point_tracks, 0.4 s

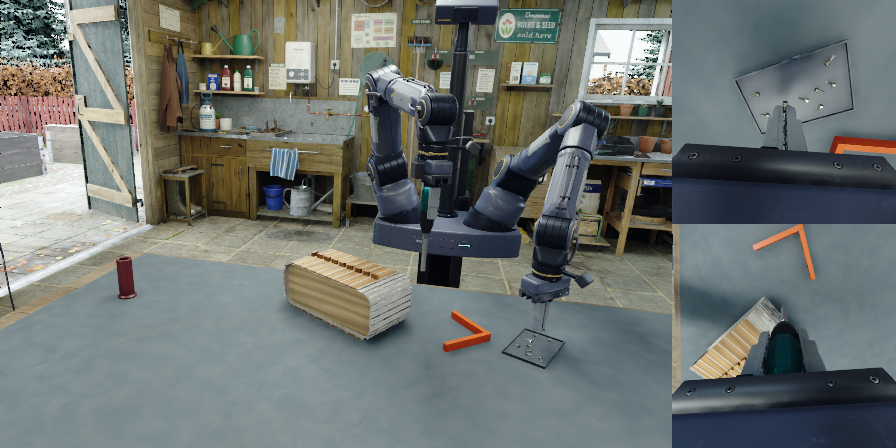R 210 -28 1064, -2 96 28, 18 28 -94, 31. L 473 234 1099, -3 96 28, -90 10 -43, 2. Base. Camera 567, 3 -96 -28
0: (432.2, 157.5, 1.031)
1: (423.8, 207.8, 1.088)
2: (432.1, 213.5, 1.040)
10: (545.7, 275.7, 1.066)
11: (534.6, 324.4, 1.094)
12: (541.2, 322.6, 1.104)
base: (0.000, 0.000, 0.000)

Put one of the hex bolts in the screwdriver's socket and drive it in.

0: (432.1, 157.1, 1.030)
1: (426.2, 209.1, 1.073)
2: (429.5, 211.4, 1.054)
10: (529.2, 266.6, 1.069)
11: (521.7, 316.3, 1.094)
12: (523.2, 312.9, 1.110)
